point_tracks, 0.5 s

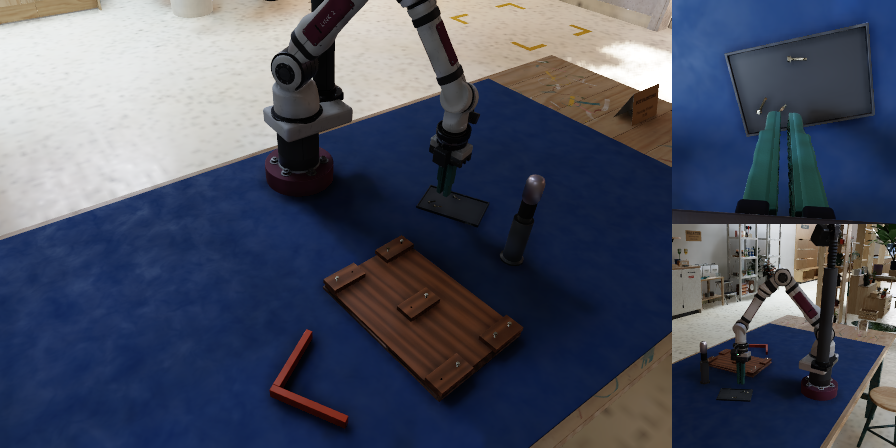R 246 -79 1145, 4 67 74, 71 50 -49, 6. Camera 741, 1 -76 -65
0: (449.8, 146.8, 1.056)
1: (438.4, 185.5, 1.152)
2: (447.7, 190.9, 1.139)

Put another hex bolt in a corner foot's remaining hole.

0: (464.1, 144.3, 1.101)
1: (447.7, 184.8, 1.188)
2: (458.1, 189.9, 1.175)
